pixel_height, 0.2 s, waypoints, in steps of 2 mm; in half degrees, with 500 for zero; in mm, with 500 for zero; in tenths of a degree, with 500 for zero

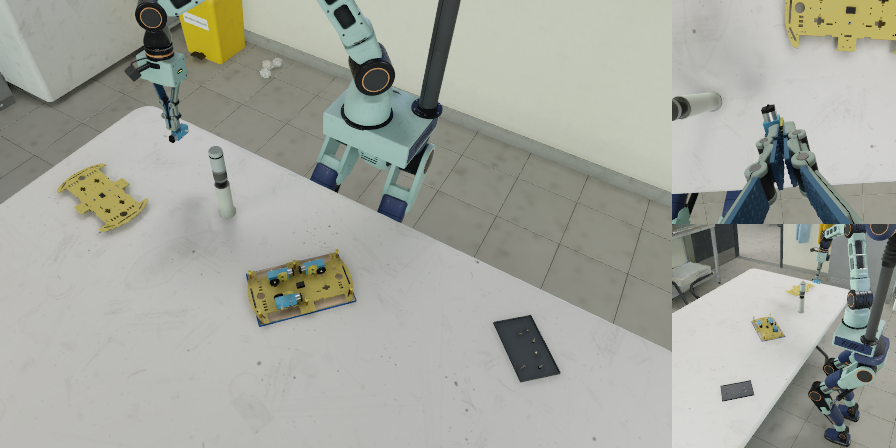R -389 861 1033, -3 99 -12, -93 2 37, 2. Base. Camera 1830, 3 77 63, 100 -3 0

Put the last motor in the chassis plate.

R180122497498507495498
